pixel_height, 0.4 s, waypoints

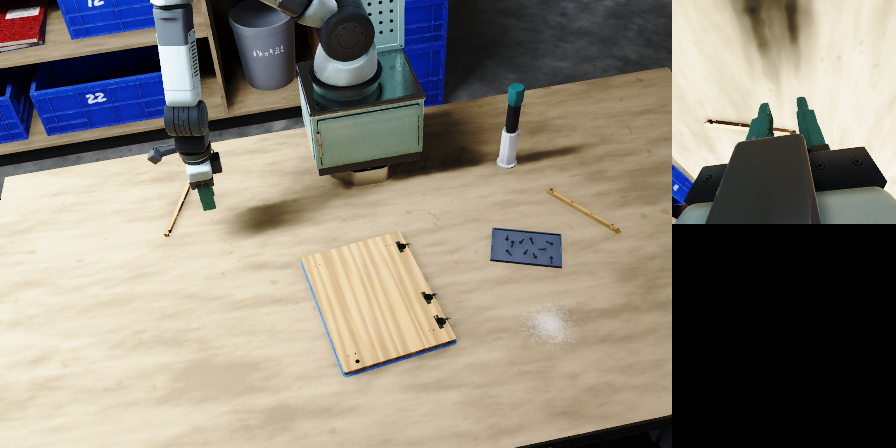R -354 1083 1164, 0 100 0, 20 0 -98, 32. Camera 1173, -5 71 70, 100 6 0

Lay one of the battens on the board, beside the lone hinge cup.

R180187064500502500500
